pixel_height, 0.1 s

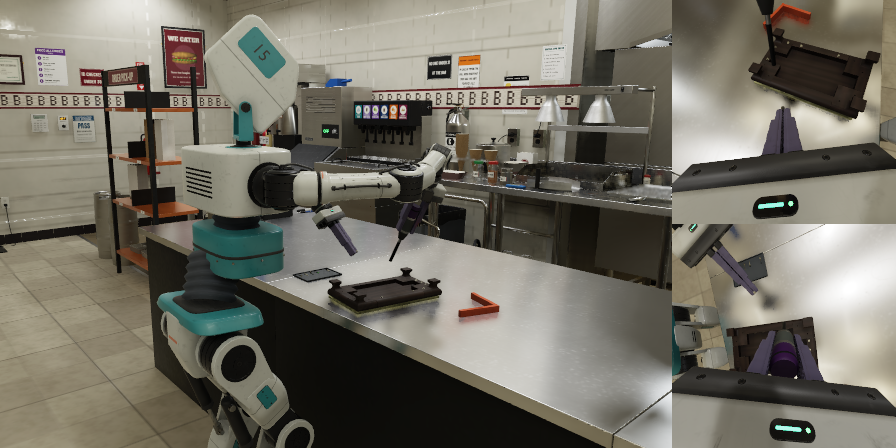R 222 377 1769, -34 91 25, 93 27 26, 33. L 56 476 1858, 56 77 -31, -48 0 -88, 2. Base. Camera 588, 0 20 98, 100 0 0

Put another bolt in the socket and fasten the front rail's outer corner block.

R396225217515484514467 L351250112500500500498 B500500500
